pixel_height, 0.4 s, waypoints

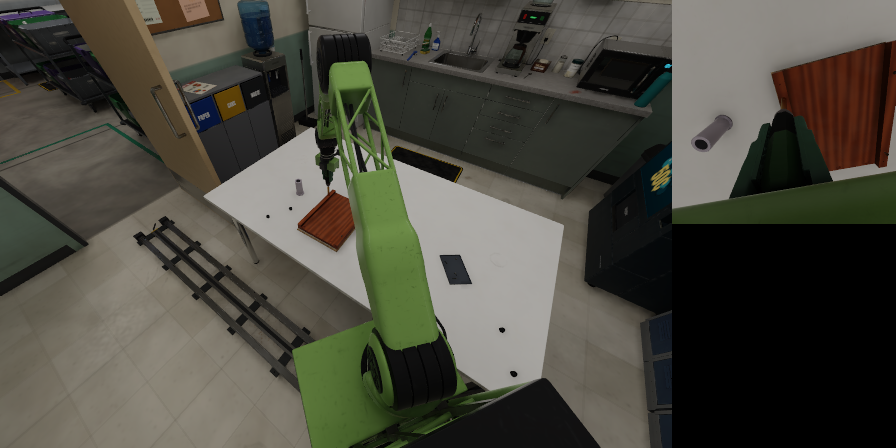R -42 808 977, 0 100 0, 83 0 -55, 27. Base. Head -19 50. Camera 964, 0 77 64, 100 0 0

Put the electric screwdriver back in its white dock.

R327173198500500500473 B500500500 E501500
